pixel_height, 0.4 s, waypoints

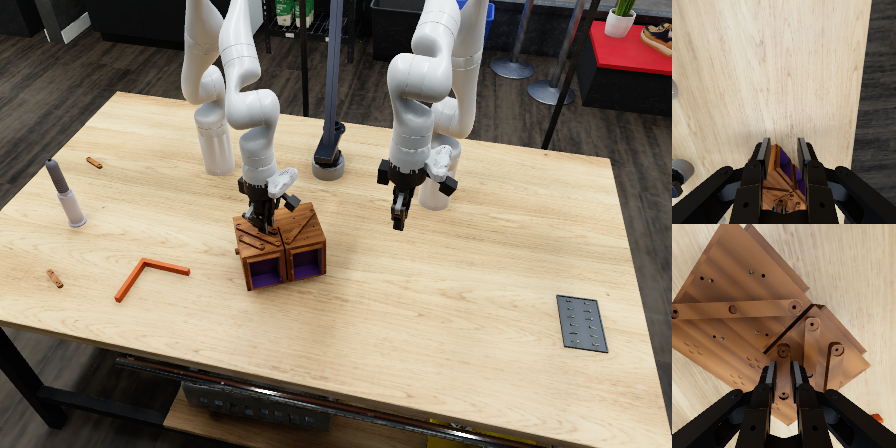R -157 887 897, 0 100 0, -50 0 -87, 17. L 141 755 788, 0 100 0, -30 0 -95, 31. Camera 1046, 1 70 71, 100 -1 0

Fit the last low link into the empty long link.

R265219167500500500499
